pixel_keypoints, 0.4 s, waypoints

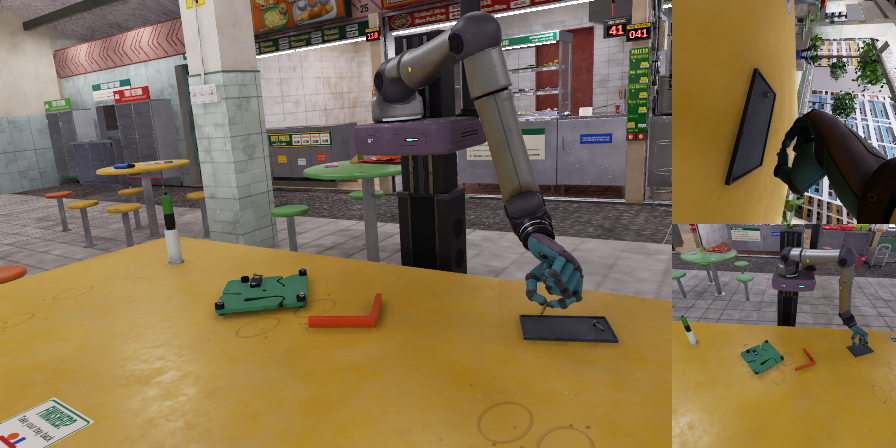R 366 145 919, -49 79 -37, 67 7 -74, 0, tips 17 35 106, 19 56 108, 7 44 70, -10 41 63, -21 39 57. Base. Camera 421, -8 -97 -22

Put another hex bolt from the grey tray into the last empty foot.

R621516582607602589617605598t500501500i500498499m500500500r500500500l500500500 B500500500
